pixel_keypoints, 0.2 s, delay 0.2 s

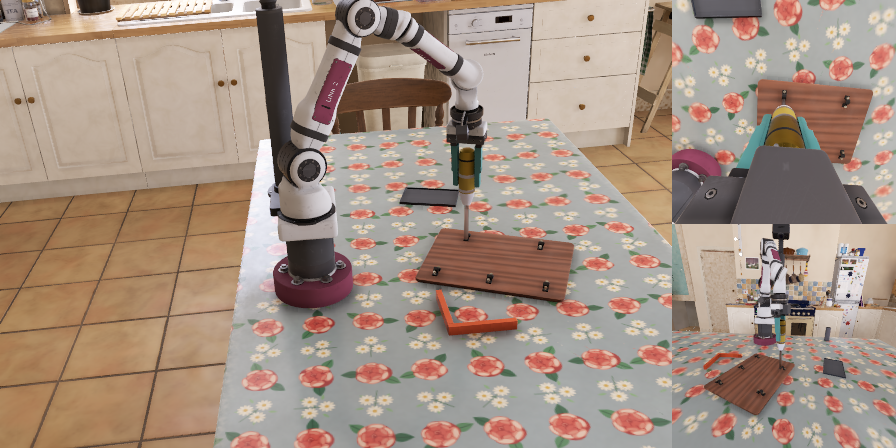R 293 -98 1583, 9 86 51, 93 11 -35, 36. Camera 819, -7 -89 -46

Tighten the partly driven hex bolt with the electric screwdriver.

R629362501618434500639437502
